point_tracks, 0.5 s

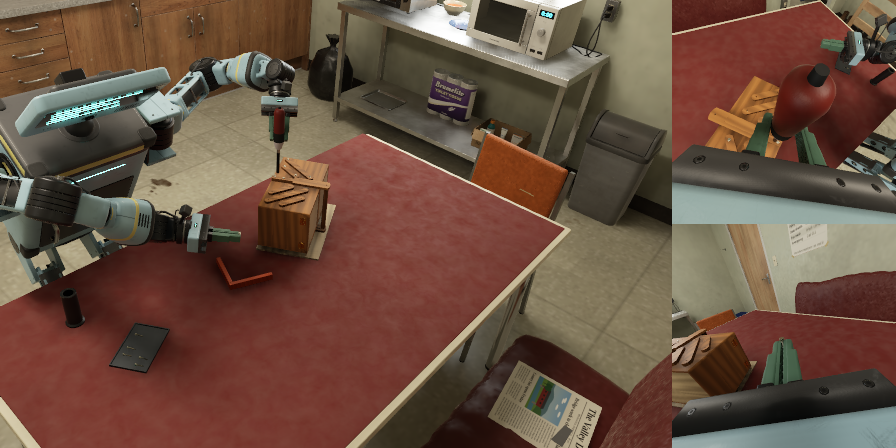R -266 34 1551, 98 11 17, 8 60 -80, 2. L -175 -266 1777, -1 99 -16, -99 -2 -11, 33. Base. Camera 1174, 8 -80 -59
0: (189.1, 231.0, 1.530)
1: (235.3, 233.3, 1.559)
2: (234.9, 238.3, 1.542)
10: (278.7, 98.5, 1.797)
11: (269.2, 135.5, 1.774)
12: (286.5, 136.2, 1.780)
base: (0.000, 0.000, 0.000)

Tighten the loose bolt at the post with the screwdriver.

0: (189.0, 231.0, 1.530)
1: (235.3, 233.5, 1.559)
2: (234.8, 238.1, 1.543)
10: (275.9, 100.3, 1.803)
11: (268.0, 137.2, 1.781)
12: (281.9, 137.8, 1.785)
